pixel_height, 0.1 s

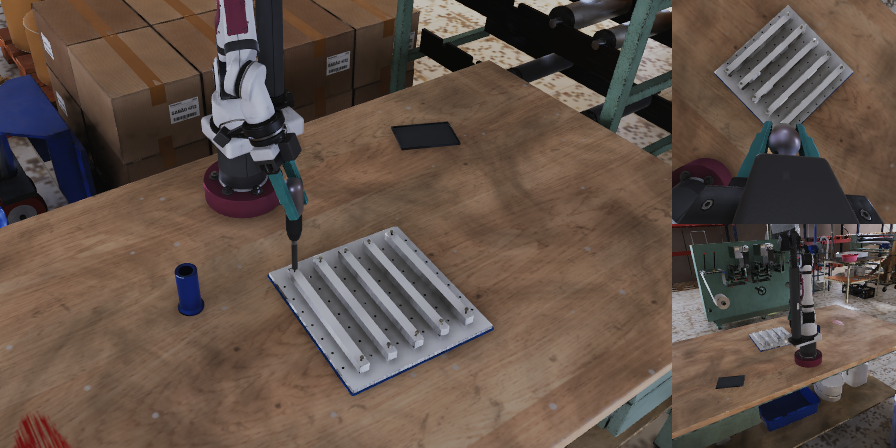R -45 779 952, 33 94 -11, -33 0 -95, 34. Camera 968, 2 65 76, 100 -3 0

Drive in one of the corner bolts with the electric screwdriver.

R296204190500500500466
